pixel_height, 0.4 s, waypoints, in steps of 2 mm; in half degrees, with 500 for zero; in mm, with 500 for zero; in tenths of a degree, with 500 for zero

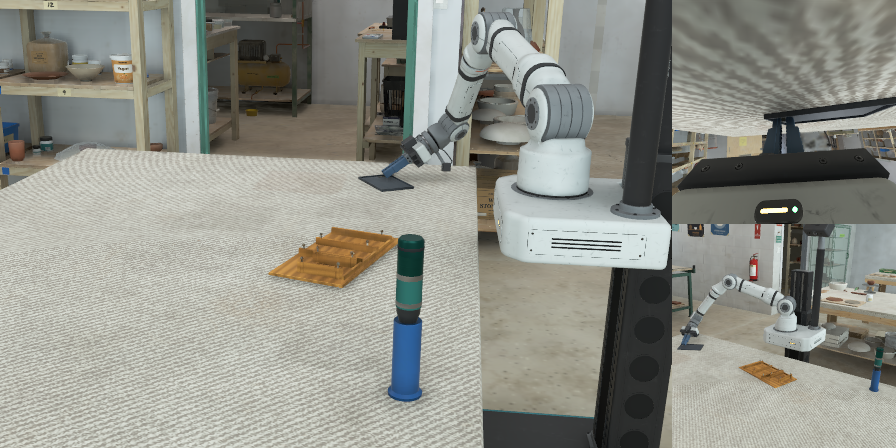R 151 557 2287, -81 57 -14, 17 0 -98, 6. Base. Camera 1335, 0 30 95, 100 -1 0

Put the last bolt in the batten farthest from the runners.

R386169392500498498494 B500500500
